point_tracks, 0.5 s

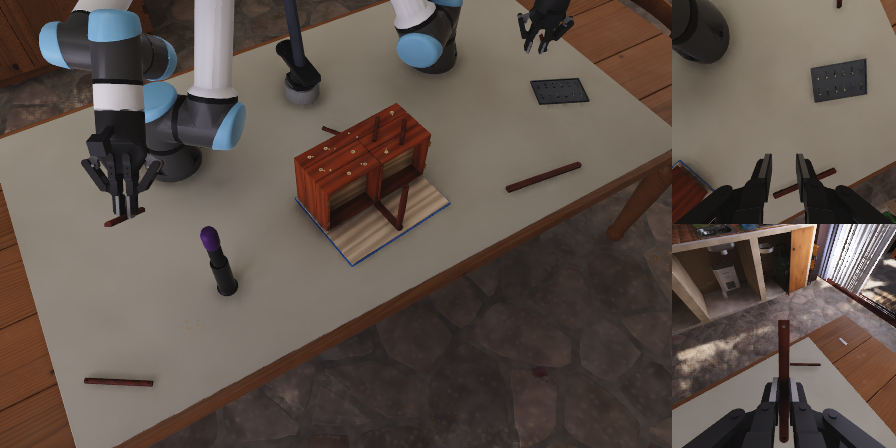R -347 -35 894, -2 98 20, -100 -2 2, 10. L 499 -449 1349, -1 56 83, 100 7 -4, 26. Camera 1119, 0 -55 -83
0: (119.9, 127.7, 0.870)
1: (133.4, 201.7, 0.894)
2: (115.5, 201.3, 0.894)
10: (551.9, -0.8, 1.249)
11: (544.7, 43.1, 1.348)
12: (526.1, 42.1, 1.349)

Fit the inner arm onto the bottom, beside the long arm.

0: (191.5, 125.2, 0.962)
1: (200.4, 189.1, 0.936)
2: (188.5, 189.7, 0.932)
10: (574.7, -22.0, 1.304)
11: (566.0, 21.1, 1.405)
12: (548.1, 20.3, 1.406)
